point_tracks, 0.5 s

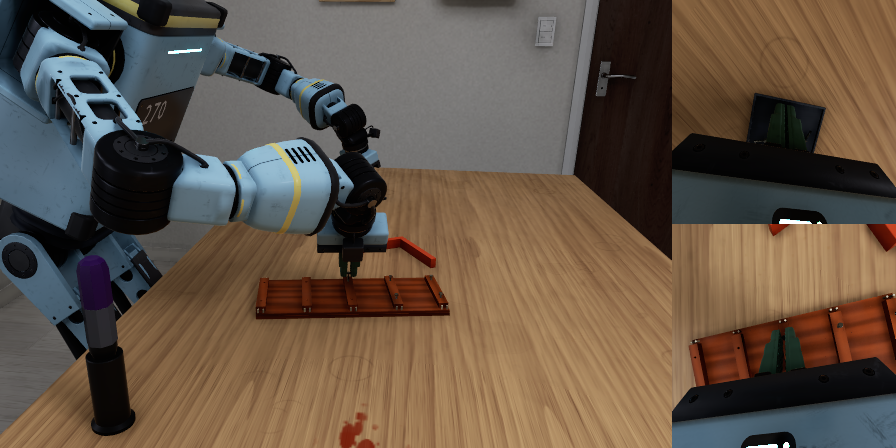R 22 77 980, -3 65 76, 100 -1 5, 6. L 90 -94 1562, 28 83 49, 57 27 -78, 2. Base. Camera 431, 1 -95 -32
0: (351.5, 222.1, 0.890)
1: (340.2, 267.5, 0.980)
2: (355.1, 267.3, 0.981)
10: (356.4, 150.2, 1.503)
11: (370.0, 189.8, 1.553)
12: (365.2, 188.1, 1.570)
base: (0.000, 0.000, 0.000)

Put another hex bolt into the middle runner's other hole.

0: (352.0, 222.1, 0.889)
1: (342.4, 267.6, 0.979)
2: (353.9, 267.5, 0.980)
10: (356.5, 150.5, 1.504)
11: (369.9, 190.1, 1.554)
12: (365.5, 188.5, 1.570)
